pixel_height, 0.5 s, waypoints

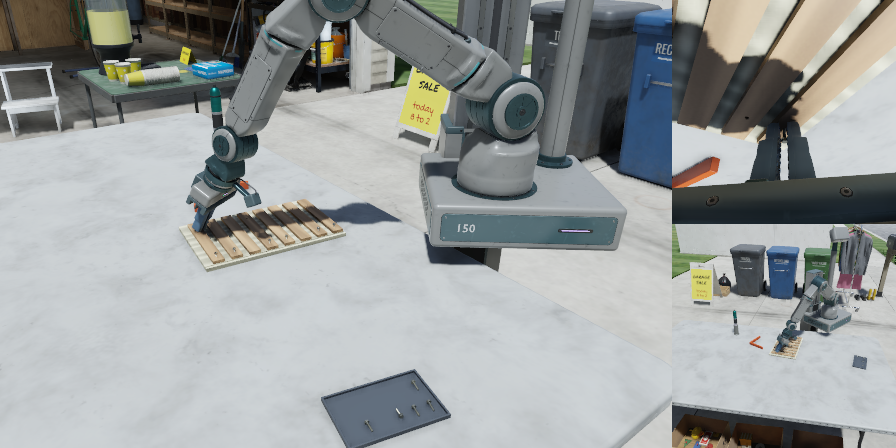R -293 525 1058, -44 88 19, -42 -1 -91, 6. Base. Camera 556, 0 44 90, 100 0 0

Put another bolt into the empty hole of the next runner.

R199223031500500500515 B500500500
